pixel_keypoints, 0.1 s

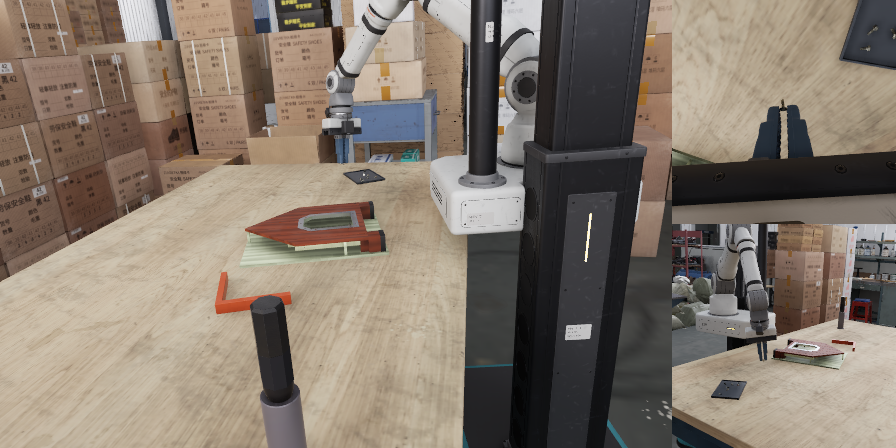R 20 -195 1481, 3 98 17, 87 -11 48, 6. Base. Camera 427, -8 -94 -34

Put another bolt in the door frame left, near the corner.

R500348476499410467503410464 B500500500
